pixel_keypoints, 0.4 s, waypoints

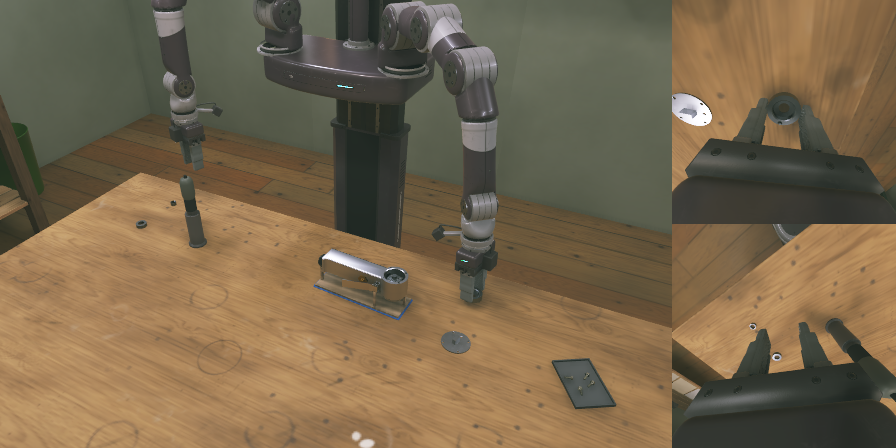R -395 -172 1493, 1 83 56, 66 42 -62, 42. L 317 152 1247, 7 86 50, 65 -42 63, 45. Base. Camera 861, -1 -83 -56

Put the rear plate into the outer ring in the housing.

R327373501330426501341438501 L637507478640566476626582483 B500500500
